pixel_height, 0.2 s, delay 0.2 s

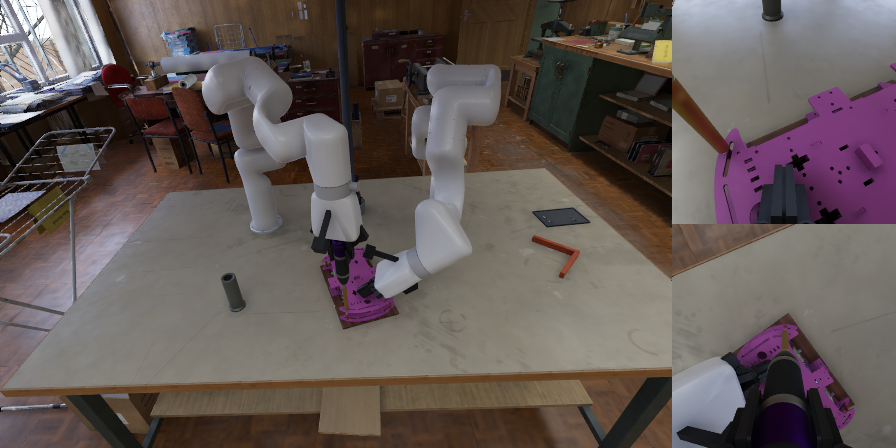R -27 483 616, 2 100 -1, -93 2 36, 31. L 30 649 657, -78 61 13, 18 2 98, 0. Camera 724, -4 55 83, 100 8 0

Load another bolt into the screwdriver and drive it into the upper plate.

R339234284500500500469 L366289074500500500500
